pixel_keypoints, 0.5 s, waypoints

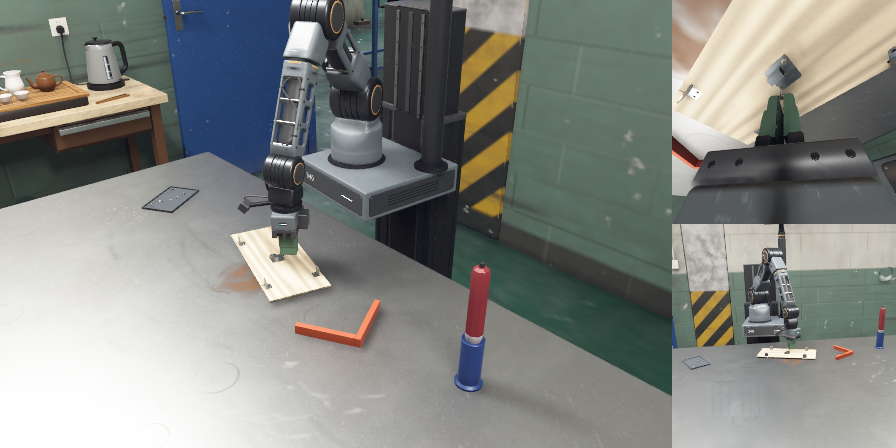R -107 54 1344, 2 88 47, 10 -47 88, 5. Base. Camera 1477, -2 -88 -47

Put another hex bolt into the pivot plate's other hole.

R450467503451543501454533505 B500500500
